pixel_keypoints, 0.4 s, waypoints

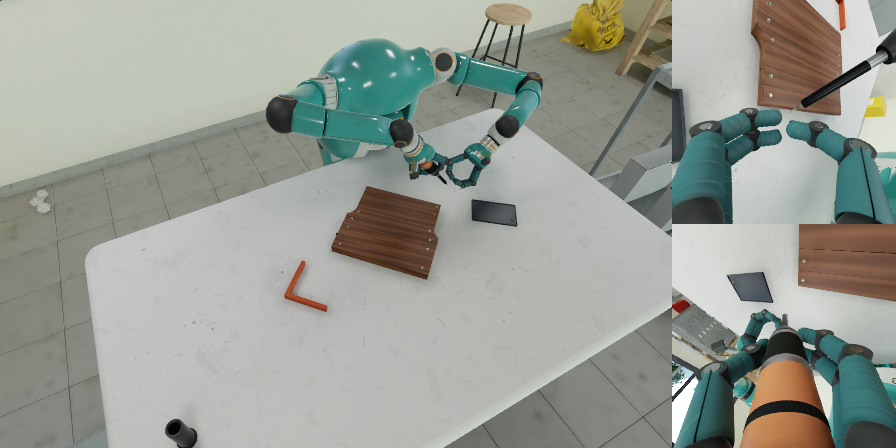R 294 -170 1245, 55 28 79, -82 2 57, 25, tips 0 -22 145, 12 22 146, -12 19 146. L 384 -140 1354, -64 70 33, -77 -60 -23, 4, tips 0 11 129, 12 -10 130, -12 -9 131. Base. Camera 1065, -1 -64 -77

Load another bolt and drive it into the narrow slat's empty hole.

R584376487592416497583415485t500516493i500484494m500491497 L656398483630440498636445498t500500500i500500500m500500500
